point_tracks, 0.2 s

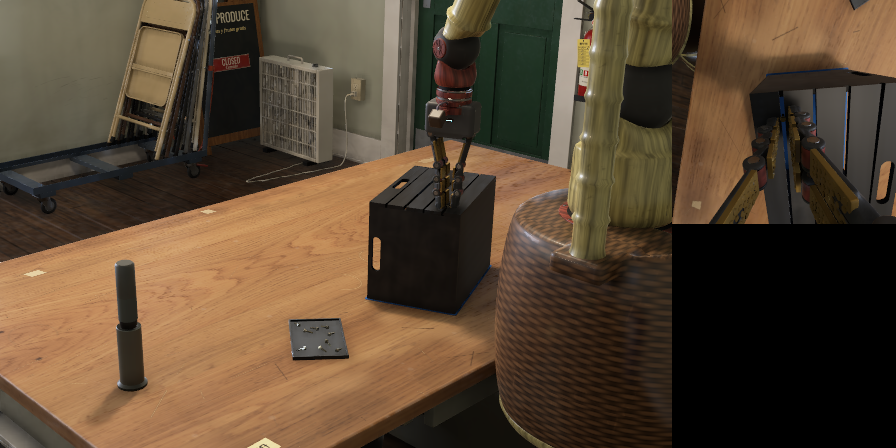R 209 -51 1785, -1 94 34, -91 -15 39, 11. Base. Camera 778, 1 -94 -34
0: (451.2, 132.5, 1.745)
1: (455.8, 196.6, 1.779)
2: (440.0, 194.3, 1.791)
base: (0.000, 0.000, 0.000)

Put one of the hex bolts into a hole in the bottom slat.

0: (451.3, 133.3, 1.745)
1: (453.1, 197.0, 1.782)
2: (442.8, 195.5, 1.790)
